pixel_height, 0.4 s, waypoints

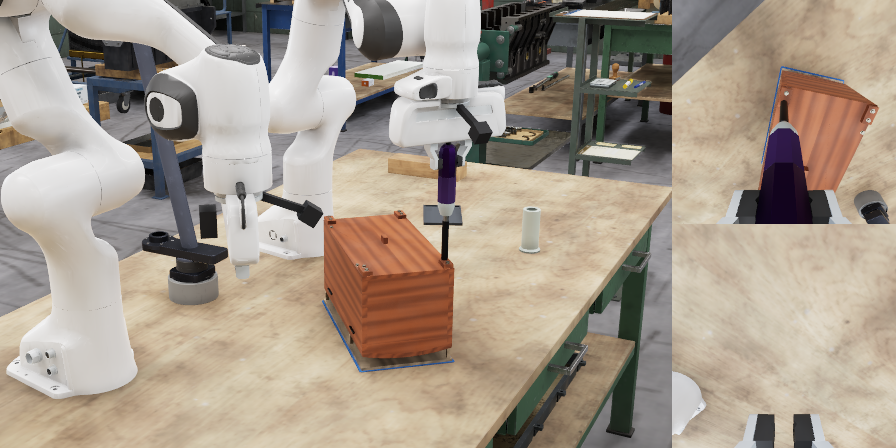R -129 457 1205, 0 100 0, 15 0 -99, 11. L 180 404 1540, 0 100 1, -91 0 -42, 28. Camera 757, 0 32 95, 100 1 0

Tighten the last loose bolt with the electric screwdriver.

R241264300 L447162349500500500473
